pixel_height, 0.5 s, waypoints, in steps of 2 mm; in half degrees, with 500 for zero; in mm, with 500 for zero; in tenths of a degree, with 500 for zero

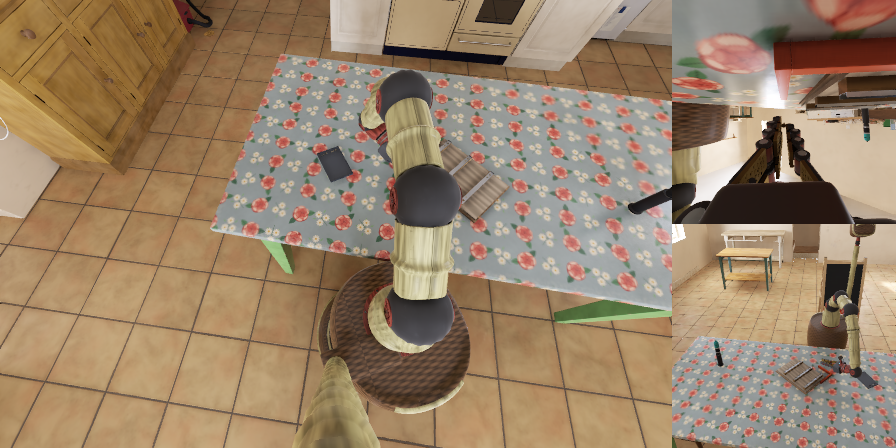R 300 787 520, 64 30 -71, 74 0 67, 6. Base. Camera 1623, 0 92 40, 100 0 0

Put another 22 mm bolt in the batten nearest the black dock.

R436178432537501533494 B500500500
